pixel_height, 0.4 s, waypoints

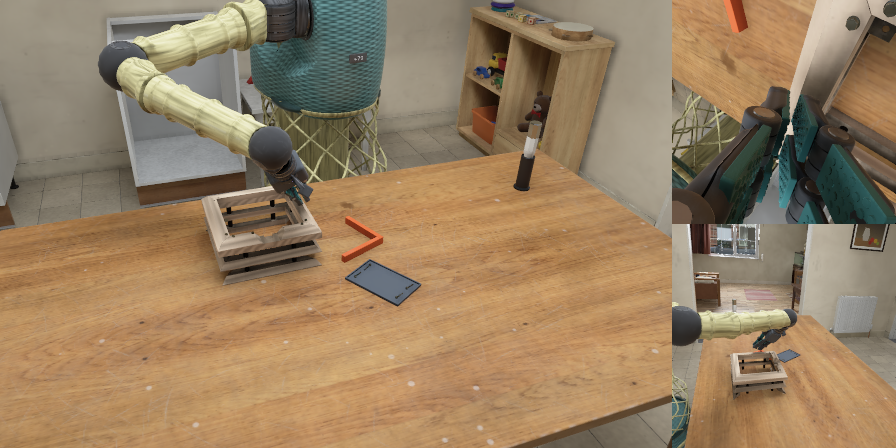R -79 664 1173, 19 78 60, -88 41 -24, 6. Base. Camera 816, 1 54 84, 100 -1 0

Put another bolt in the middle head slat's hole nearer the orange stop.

R282182156510532536494 B500500499
